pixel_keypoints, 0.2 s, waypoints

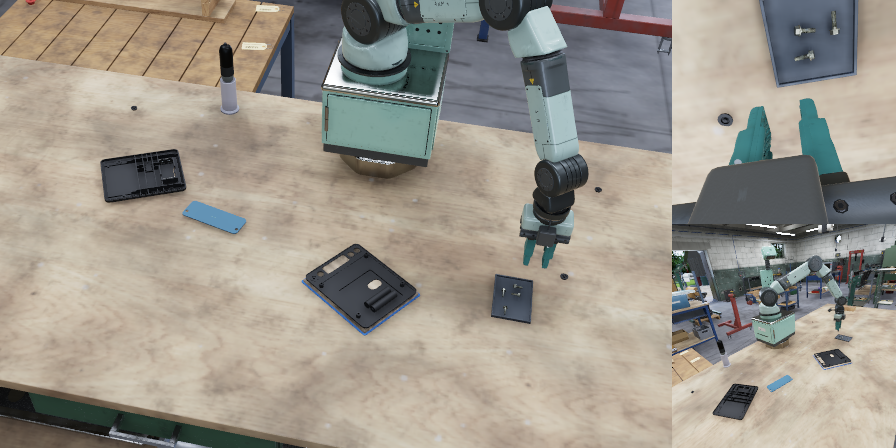R 405 69 1652, -4 72 69, -98 -16 12, 26. Camera 1249, 3 -72 -69

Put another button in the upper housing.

R734485502732551502709548501
